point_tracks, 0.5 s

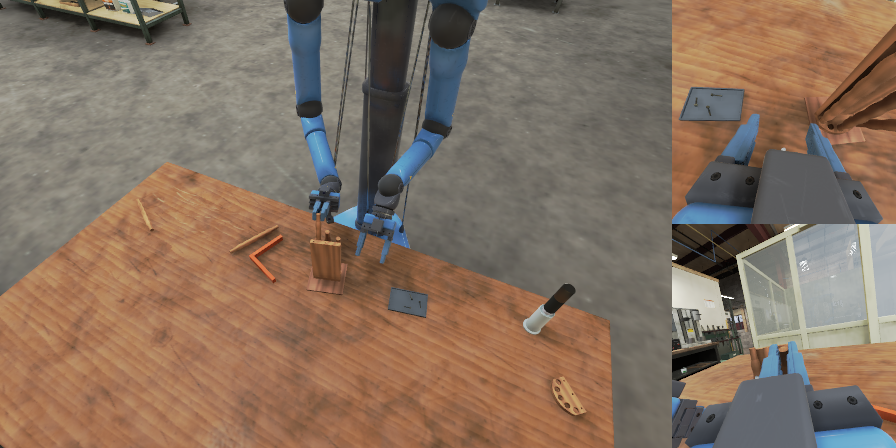R -51 -27 1038, -15 48 -86, -99 -12 11, 13. L 107 98 1070, -28 96 2, -92 -27 27, 68. Base. Camera 1724, -1 -65 -76
0: (324.9, 197.3, 1.141)
1: (323.3, 214.7, 1.036)
2: (312.4, 213.4, 1.039)
10: (380.3, 217.4, 1.067)
11: (356.2, 250.5, 1.081)
12: (383.2, 258.9, 1.058)
base: (0.000, 0.000, 0.000)

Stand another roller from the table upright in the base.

0: (324.5, 199.2, 1.138)
1: (320.7, 216.6, 1.033)
2: (314.1, 215.8, 1.035)
